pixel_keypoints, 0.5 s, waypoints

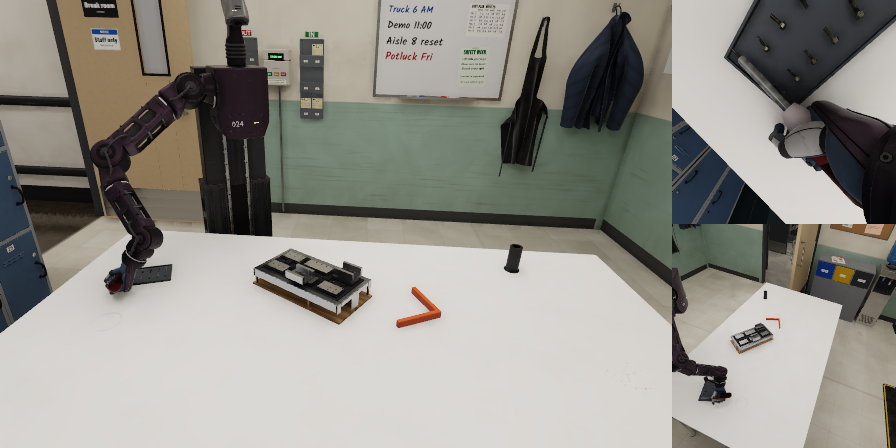R -668 178 1156, -93 33 -16, 23 86 45, 0, tips 30 51 88, 16 28 63, 5 29 64, -8 25 62, -17 24 61. Base. Camera 671, 2 -91 -41

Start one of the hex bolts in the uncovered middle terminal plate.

R306558488261576487265586486t498511494i501510479m500506478r500509477l497510476 B500500500
